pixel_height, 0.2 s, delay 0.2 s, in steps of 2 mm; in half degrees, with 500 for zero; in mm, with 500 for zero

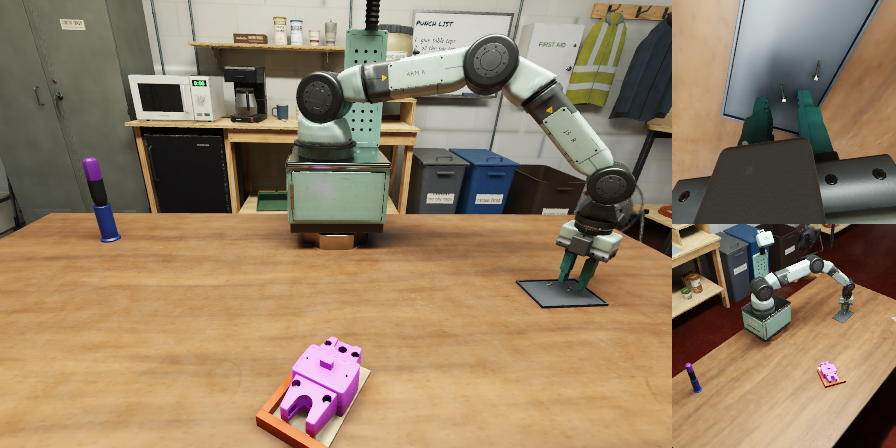R 537 396 620, 1 100 0, -58 0 82, 26. Camera 1187, 1 41 91, 100 -3 0

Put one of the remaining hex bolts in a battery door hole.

R572279395500499500485
